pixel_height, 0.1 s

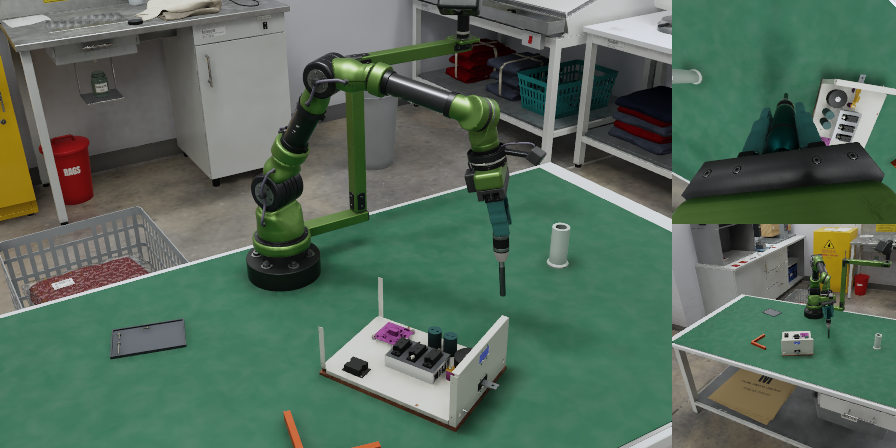R 280 662 1257, 23 97 -5, -27 2 -96, 32. Camera 905, -2 46 89, 100 4 0

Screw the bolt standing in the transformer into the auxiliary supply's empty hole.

R491236240500507503468
